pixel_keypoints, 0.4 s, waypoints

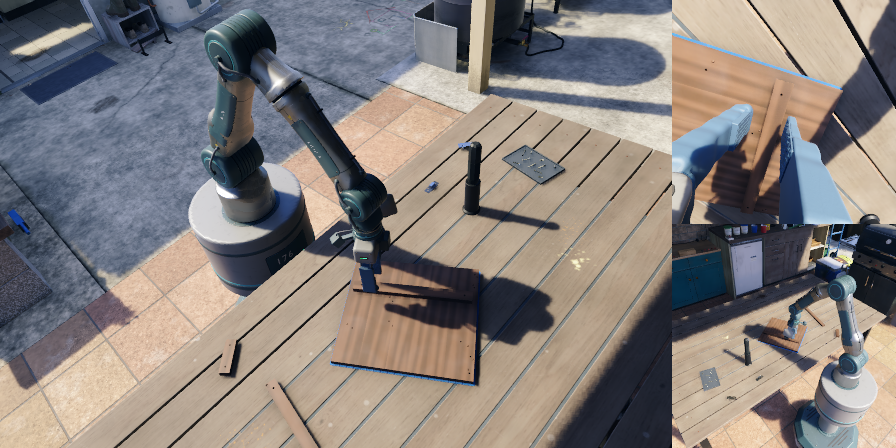R 91 113 1183, 15 68 72, 22 -73 64, 40. Base. Camera 1770, -15 -68 -72

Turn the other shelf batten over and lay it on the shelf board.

R486591437488653445502622439 B500500500
